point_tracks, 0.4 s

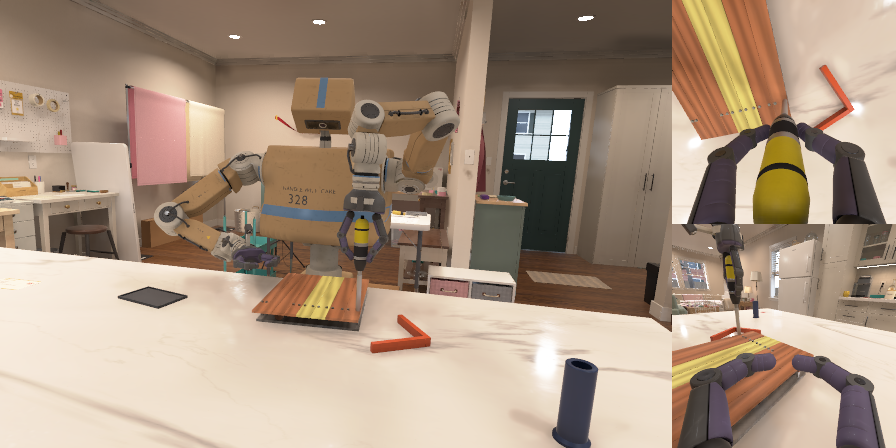R -187 108 1035, 51 17 -84, -86 5 -51, 16, tips 0 -17 130, 0 16 130. L 55 70 904, -6 99 14, 94 11 -32, 25, tips 0 21 146, 0 -21 146. Base. Camera 378, 4 -99 -16
0: (246.6, 254.1, 1.136)
1: (268.8, 264.3, 1.045)
2: (255.5, 265.7, 1.026)
3: (0.000, -0.017, 0.130)
4: (0.000, 0.016, 0.130)
10: (363.5, 200.7, 0.887)
11: (369.3, 255.4, 0.897)
12: (350.1, 252.8, 0.911)
13: (0.000, 0.021, 0.146)
14: (0.000, -0.021, 0.146)
base: (0.000, 0.000, 0.000)

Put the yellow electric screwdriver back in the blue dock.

0: (246.7, 254.1, 1.136)
1: (268.8, 264.3, 1.045)
2: (255.5, 265.7, 1.026)
10: (381.5, 204.0, 0.874)
11: (375.1, 258.1, 0.894)
12: (362.4, 254.1, 0.903)
13: (0.000, -0.002, 0.136)
14: (0.000, 0.013, 0.128)
